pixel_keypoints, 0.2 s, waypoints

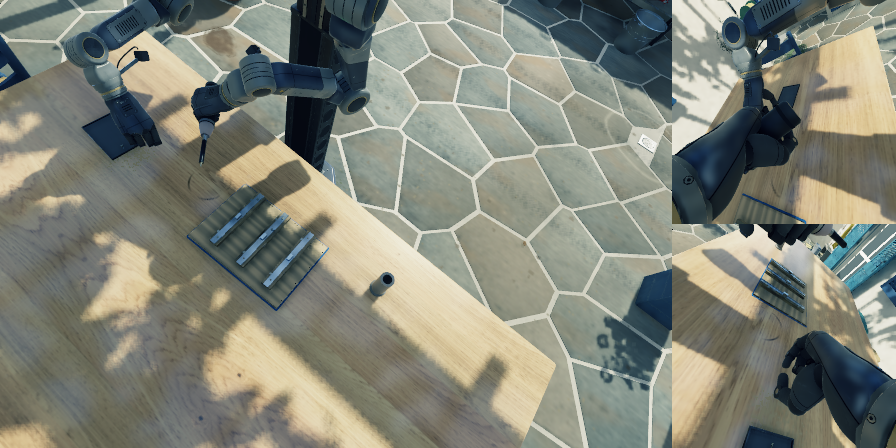R -500 -228 932, -14 41 90, 66 72 -22, 1, tips 17 35 106, 19 59 108, 6 43 74, -10 40 66, -21 39 60. L -318 -273 891, -23 33 92, 97 18 17, 0, tips 36 -63 103, 19 -35 71, 5 -34 71, -9 -29 66, -21 -29 65. Base. Camera 907, 17 -42 -89

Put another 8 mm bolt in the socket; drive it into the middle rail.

R299320497313364496317372496t500500500i500500500m500500500r500500500l500500500 L372303440380348450373346448t499498499i501492484m500490488r498487490l499488480 B500500500
